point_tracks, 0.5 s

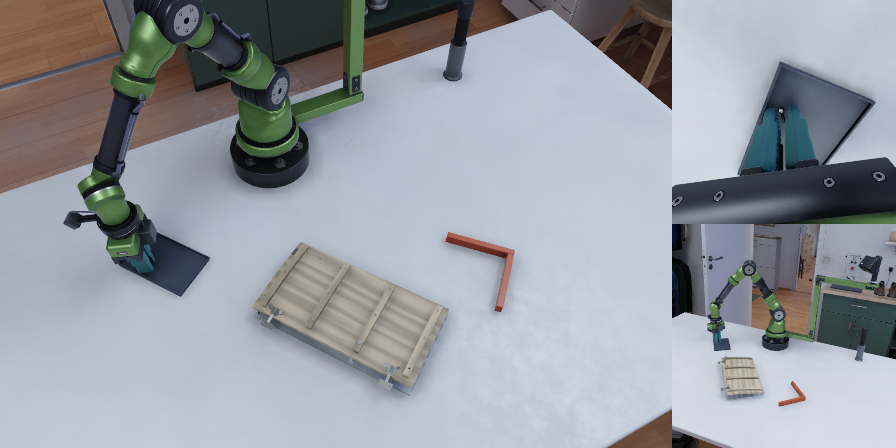R -366 74 1124, 5 58 81, -8 -81 58, 10. Camera 967, 0 -59 -81
0: (122.0, 225.3, 1.026)
1: (143.0, 268.2, 1.115)
2: (144.7, 254.9, 1.133)

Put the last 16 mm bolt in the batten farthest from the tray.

0: (121.2, 223.6, 1.022)
1: (142.4, 264.7, 1.114)
2: (144.0, 255.8, 1.125)
